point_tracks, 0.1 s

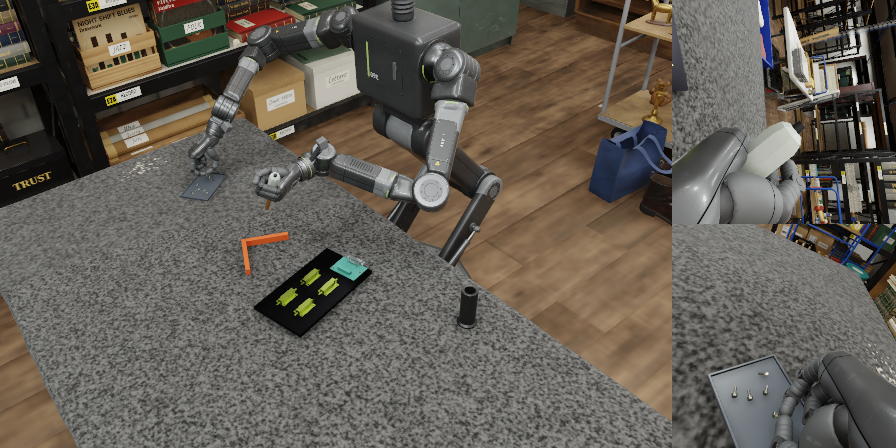R -413 -152 2062, 13 89 44, -94 25 -24, 0, tips 18 40 105, 20 53 107, 7 45 63, -10 43 56, -22 42 51. L -221 -113 1628, -96 -13 -23, 1 -89 46, 0, tips 35 -64 102, 20 -39 66, 6 -38 66, -10 -34 62, -22 -32 59. Base. Camera 1155, -5 -79 -61
0: (197.2, 139.8, 2.008)
1: (208.6, 174.7, 2.064)
2: (202.4, 176.1, 2.059)
3: (0.018, 0.040, 0.105)
4: (0.020, 0.053, 0.107)
5: (0.007, 0.045, 0.063)
6: (-0.010, 0.043, 0.056)
7: (-0.022, 0.042, 0.051)
10: (294.0, 185.2, 1.656)
11: (247.7, 174.8, 1.633)
12: (247.1, 181.6, 1.623)
13: (0.035, -0.064, 0.102)
14: (0.020, -0.039, 0.066)
15: (0.006, -0.038, 0.066)
16: (-0.010, -0.034, 0.062)
17: (-0.022, -0.032, 0.059)
base: (0.000, 0.000, 0.000)

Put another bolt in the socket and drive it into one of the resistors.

0: (196.3, 137.9, 2.000)
1: (209.0, 172.8, 2.054)
2: (202.8, 174.5, 2.050)
3: (0.019, 0.050, 0.099)
4: (0.021, 0.043, 0.101)
5: (0.007, 0.045, 0.062)
6: (-0.011, 0.043, 0.055)
10: (293.9, 185.0, 1.656)
11: (247.5, 174.7, 1.632)
12: (247.0, 181.5, 1.623)
13: (0.034, -0.065, 0.102)
14: (0.021, -0.048, 0.059)
15: (0.004, -0.048, 0.059)
16: (-0.010, -0.041, 0.055)
17: (-0.023, -0.041, 0.048)
